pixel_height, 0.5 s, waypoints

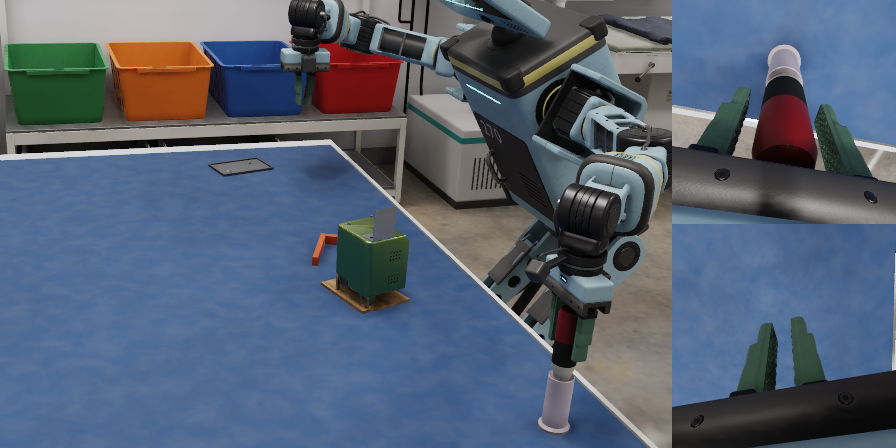R -50 566 2216, 0 100 1, 96 0 28, 14. L 378 660 1220, 0 100 0, -30 0 95, 57. Base. Camera 807, 2 37 93, 100 -5 0

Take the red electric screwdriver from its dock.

R303099241 L567343145500500500456 B500500500
